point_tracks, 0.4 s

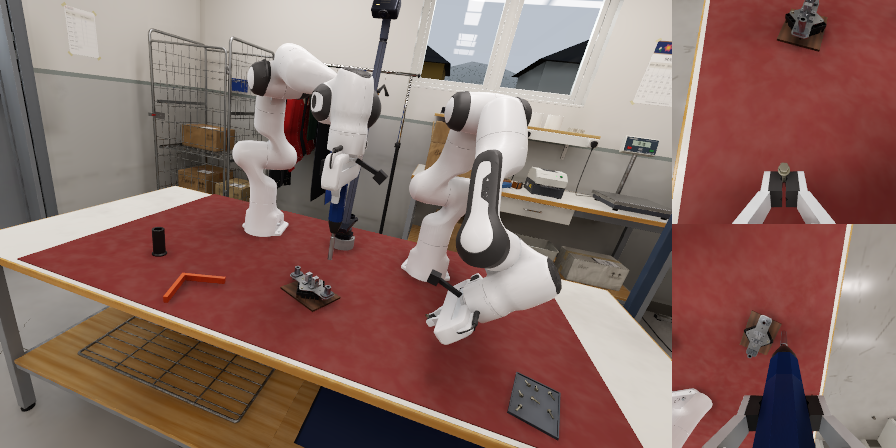R 8 -70 805, -14 93 35, -31 30 -90, 34. L 236 232 796, -68 47 55, 46 -31 83, 3. Camera 576, 13 -93 -35
0: (345.2, 145.7, 0.763)
1: (341.3, 192.5, 0.829)
2: (334.7, 197.3, 0.781)
10: (477.6, 301.4, 0.729)
11: (432.9, 315.6, 0.805)
12: (431.0, 320.7, 0.786)

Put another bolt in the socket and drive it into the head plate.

0: (345.4, 145.1, 0.763)
1: (340.9, 192.4, 0.825)
2: (335.5, 196.3, 0.785)
10: (438.3, 298.7, 0.758)
11: (393.3, 301.4, 0.832)
12: (390.5, 305.3, 0.816)
